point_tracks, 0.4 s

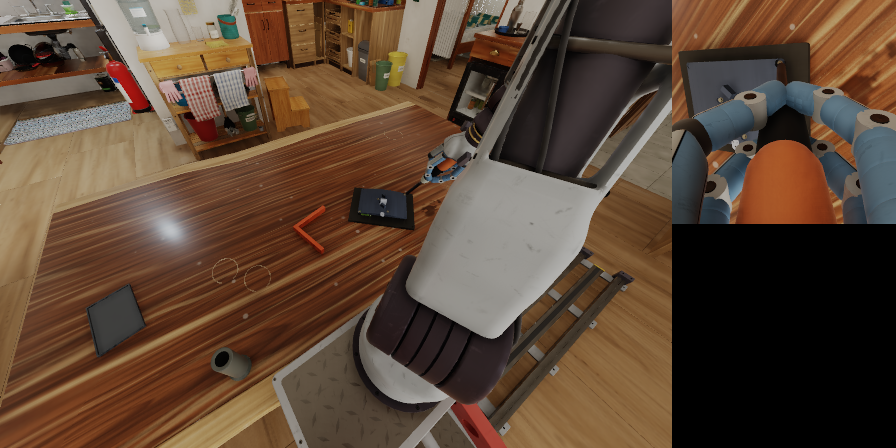R 294 -154 680, -30 36 88, 92 37 16, 0, tips 20 -4 145, 18 7 146, -18 6 145, -18 -6 147. Base. Head -34 50. Camera 1333, 0 -64 -77
0: (463.8, 145.9, 0.574)
1: (429.1, 170.9, 0.678)
2: (434.7, 173.6, 0.681)
3: (0.020, -0.004, 0.145)
4: (0.018, 0.007, 0.146)
5: (-0.018, 0.006, 0.145)
6: (-0.018, -0.006, 0.147)
base: (0.000, 0.000, 0.000)
head: (-0.595, 0.873)

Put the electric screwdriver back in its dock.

0: (466.3, 140.9, 0.563)
1: (430.7, 167.2, 0.667)
2: (436.4, 169.9, 0.671)
3: (0.018, 0.003, 0.141)
4: (0.018, -0.009, 0.137)
5: (-0.018, -0.009, 0.138)
6: (-0.018, 0.013, 0.137)
